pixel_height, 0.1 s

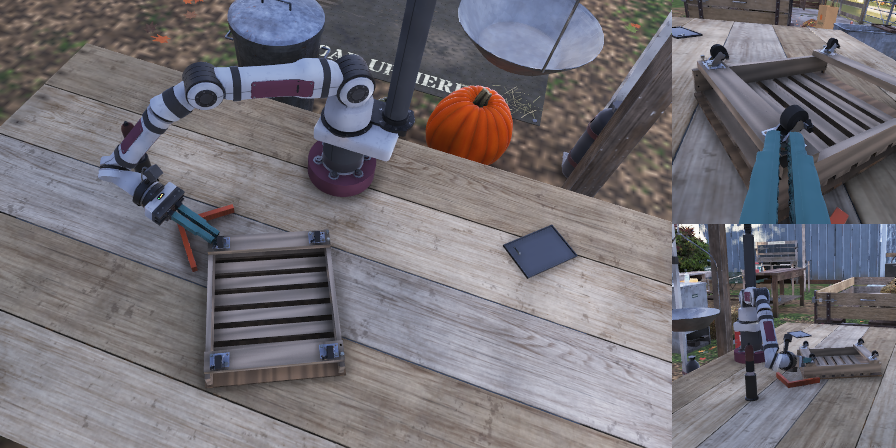R -201 907 569, 85 26 -46, -48 -1 -88, 6. Camera 986, 6 83 56, 100 -7 0

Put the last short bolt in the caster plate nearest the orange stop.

R210234077500500500515
